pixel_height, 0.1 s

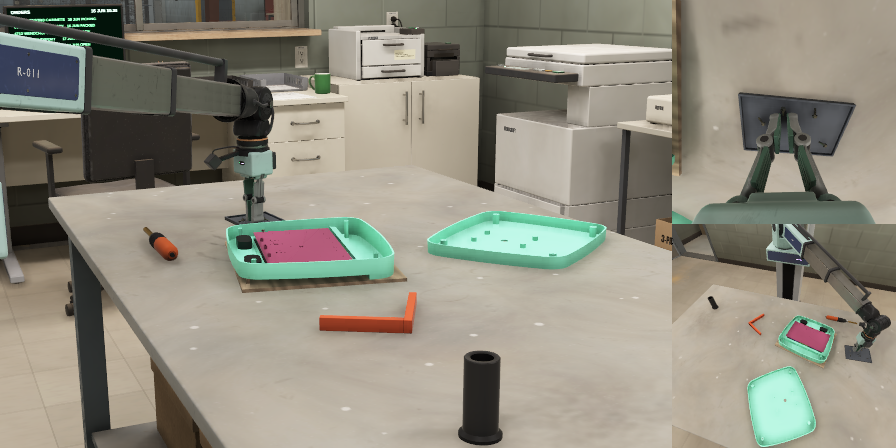R -173 447 1960, 0 100 0, -61 0 80, 8. Base. Camera 473, 0 23 97, 100 1 0

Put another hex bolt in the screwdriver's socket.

R254218016500500500501 B500500500
